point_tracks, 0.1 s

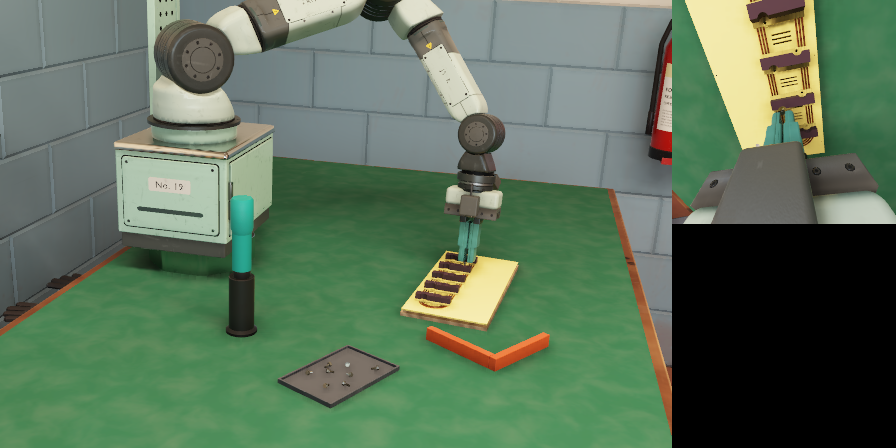R 242 57 1534, -9 98 17, -93 -14 33, 6. Camera 552, 4 -95 -31
0: (474.0, 189.5, 1.514)
1: (473.1, 254.9, 1.530)
2: (459.4, 252.7, 1.538)

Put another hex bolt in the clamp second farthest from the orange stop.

0: (474.1, 191.0, 1.513)
1: (473.4, 256.4, 1.529)
2: (458.9, 254.1, 1.538)
